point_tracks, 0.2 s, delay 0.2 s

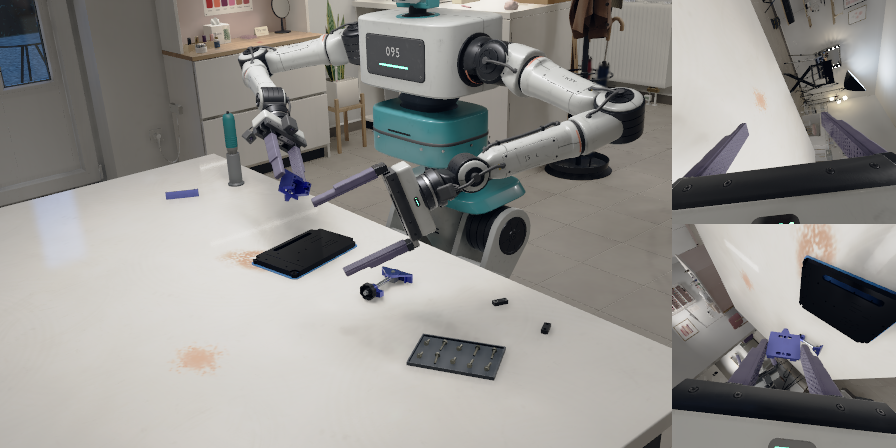R -100 -101 1622, 22 77 -60, 67 33 66, 57. L -2 20 1281, -90 43 -4, -40 -87 -30, 128. Base. Camera 703, -6 -92 -38
0: (280.1, 138.9, 1.694)
1: (276.8, 170.2, 1.596)
2: (301.6, 183.4, 1.647)
10: (396.2, 205.2, 1.286)
11: (316.9, 197.2, 1.259)
12: (350.6, 270.6, 1.304)
base: (0.000, 0.000, 0.000)

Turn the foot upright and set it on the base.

0: (280.1, 138.8, 1.694)
1: (278.4, 171.0, 1.600)
2: (300.1, 182.5, 1.644)
10: (377.2, 192.5, 1.311)
11: (304.0, 166.9, 1.332)
12: (318.2, 244.4, 1.288)
